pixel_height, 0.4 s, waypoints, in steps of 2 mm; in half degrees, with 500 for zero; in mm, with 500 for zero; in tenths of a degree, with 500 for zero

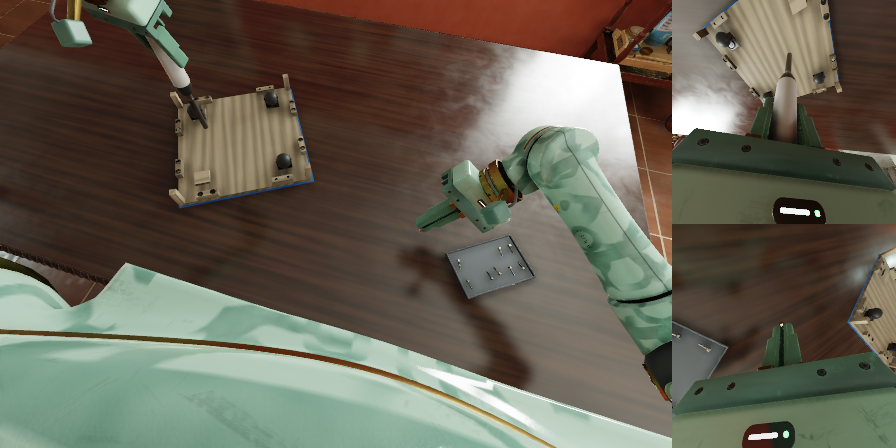R 162 473 231, -62 78 -10, -74 -54 41, 3. L -275 310 461, 13 95 27, -90 0 43, 30. Base. Camera 1322, 0 90 44, 100 0 0

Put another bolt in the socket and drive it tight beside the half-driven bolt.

R382198436454535538503 L207056520500498500470 B500500500
